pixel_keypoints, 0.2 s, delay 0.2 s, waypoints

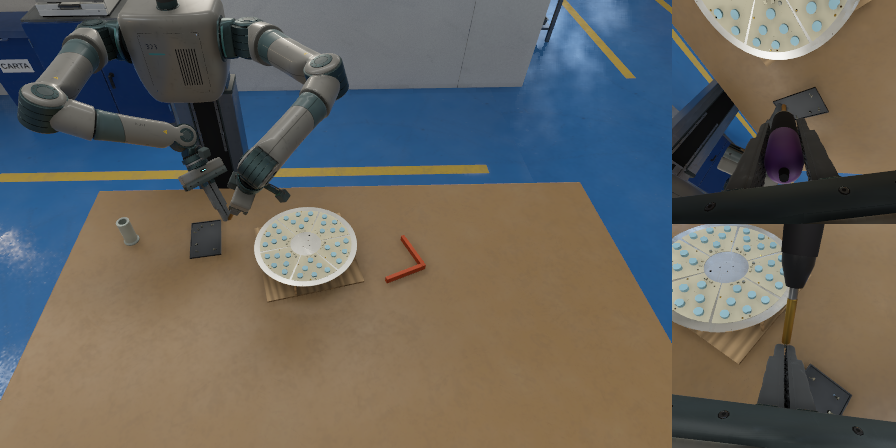R -330 -23 1369, 43 87 25, -75 50 -43, 2. L -267 -54 1230, -36 27 89, -25 89 -37, 35. Base. Camera 1109, 0 -67 -74

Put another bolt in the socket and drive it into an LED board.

R370434499394483500385492498 L410445499400473504403463494 B500500500
